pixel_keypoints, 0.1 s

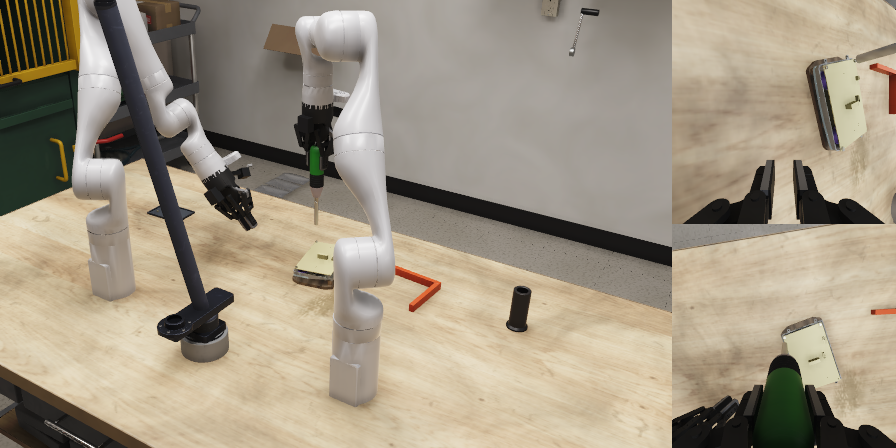R -47 -162 1759, -3 89 46, 77 31 -56, 36. L -227 -10 1813, 54 81 23, 68 -26 -69, 16. Camera 917, 2 -89 -45

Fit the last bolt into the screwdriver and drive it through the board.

R481330500474396498488404501 L381434503411490502403495503
